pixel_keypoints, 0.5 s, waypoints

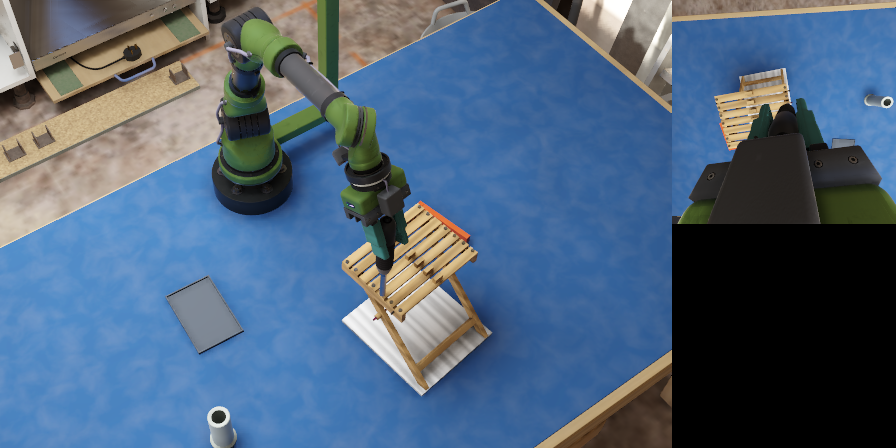R 85 29 1500, 26 78 57, -73 54 -41, 32. Camera 1605, 0 -59 -81

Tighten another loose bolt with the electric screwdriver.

R597385556592491529586494533
